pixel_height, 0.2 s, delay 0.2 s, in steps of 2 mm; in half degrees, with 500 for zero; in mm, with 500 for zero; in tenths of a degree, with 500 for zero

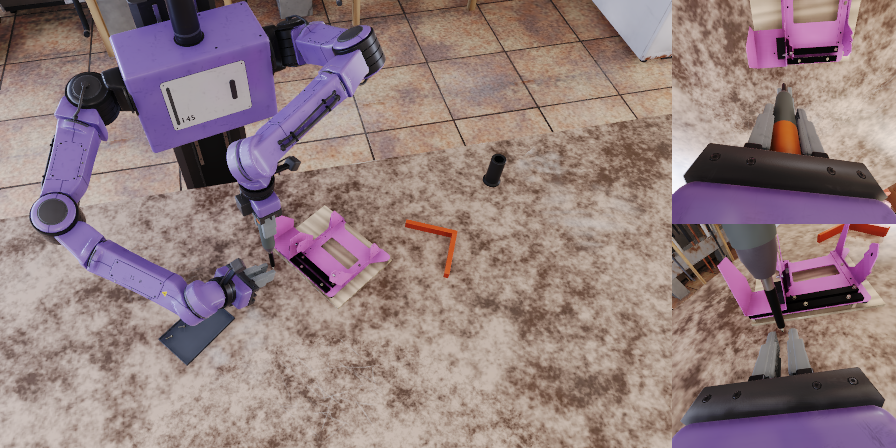R -168 1133 651, 60 49 63, 72 -1 -69, 16. L -152 962 670, 1 100 -1, 52 -1 -86, 30. Base. Camera 1932, 0 82 57, 100 0 0

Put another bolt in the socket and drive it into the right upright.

R247281405452477510495 L282216506499500501470 B500500500
